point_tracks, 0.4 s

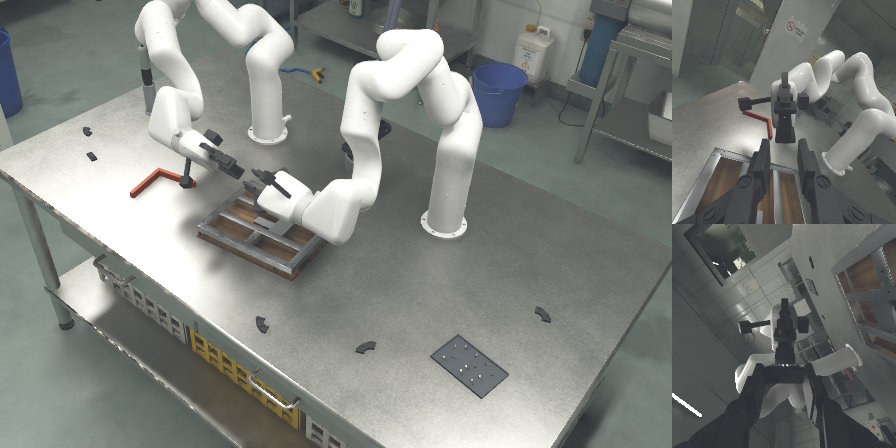R -264 -144 1715, 78 43 -46, 29 41 87, 41. L -193 -102 1674, -78 -44 45, 56 -80 19, 30. Camera 1989, 3 -75 -66
0: (196.7, 147.0, 1.770)
1: (224.3, 159.4, 1.689)
2: (234.6, 171.1, 1.741)
10: (292.6, 201.8, 1.619)
11: (261.7, 173.1, 1.679)
12: (249.8, 189.1, 1.669)

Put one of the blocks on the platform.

0: (196.7, 146.9, 1.770)
1: (225.1, 160.2, 1.692)
2: (233.9, 170.1, 1.737)
10: (287.1, 198.9, 1.626)
11: (256.9, 170.0, 1.685)
12: (244.9, 186.0, 1.676)
